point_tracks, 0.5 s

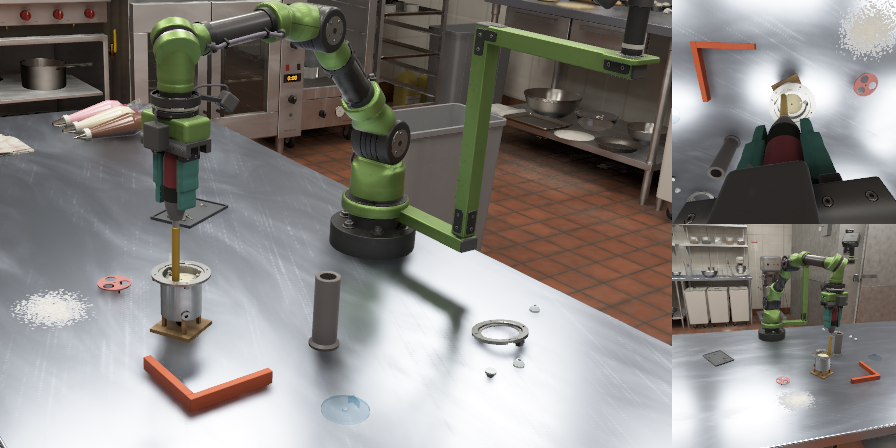R -232 -40 1256, -7 93 36, -78 -27 56, 35. Camera 657, 6 -93 -36
0: (174.6, 114.5, 1.213)
1: (187.9, 200.5, 1.240)
2: (161.8, 190.7, 1.272)

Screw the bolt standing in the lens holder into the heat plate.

0: (174.6, 115.2, 1.213)
1: (185.4, 200.3, 1.244)
2: (164.1, 192.2, 1.269)
